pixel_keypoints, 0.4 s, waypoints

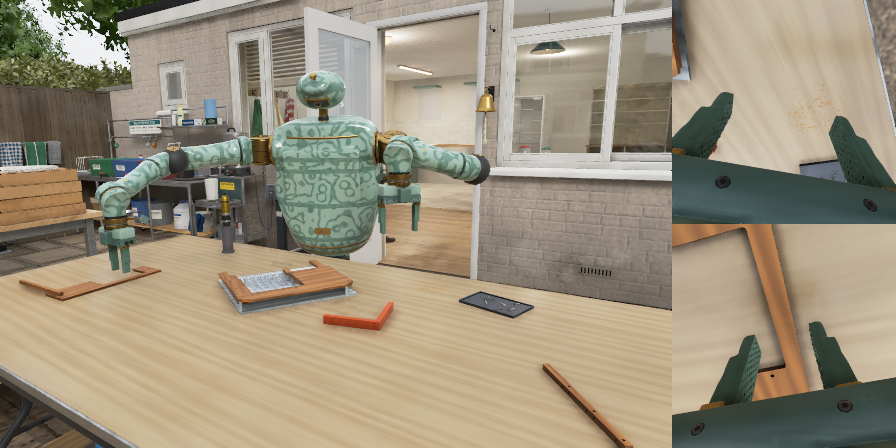R -639 129 1383, 2 98 19, 84 8 -53, 44. L 176 11 1301, 2 98 19, 96 -7 28, 86. Base. Camera 1182, -2 -98 -19

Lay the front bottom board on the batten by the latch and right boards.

R282520505281577503292581507 L562441500
